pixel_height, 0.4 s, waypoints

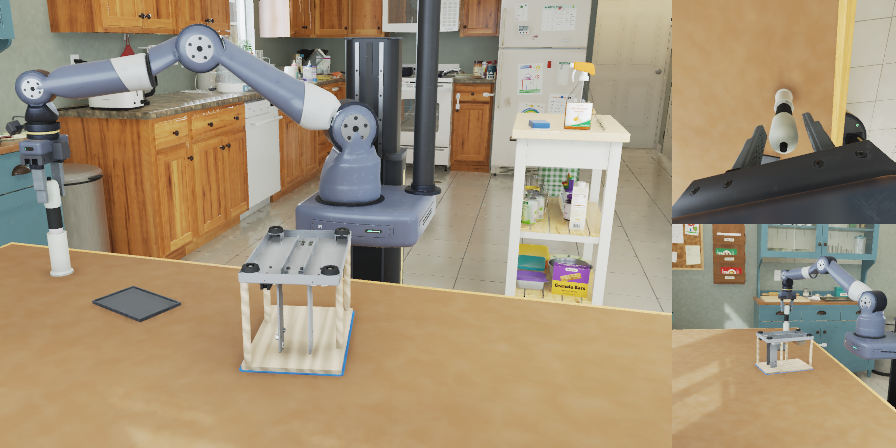R -611 305 1292, -1 100 0, 11 0 99, 54. Base. Camera 484, 0 28 96, 100 0 0

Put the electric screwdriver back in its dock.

R046163244500500500500 B500500500
